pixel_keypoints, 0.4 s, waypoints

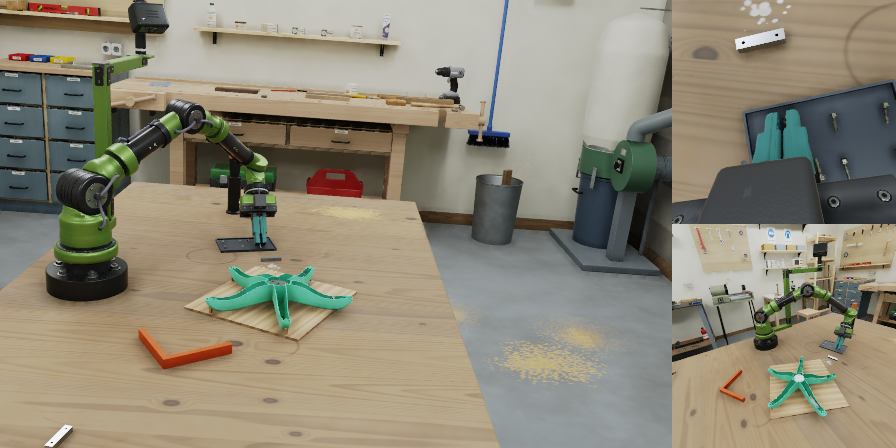R -201 43 1832, 11 94 -33, -96 1 -27, 6. Camera 626, 7 -95 -30

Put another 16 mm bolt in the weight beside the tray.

R422449492428512494421513495
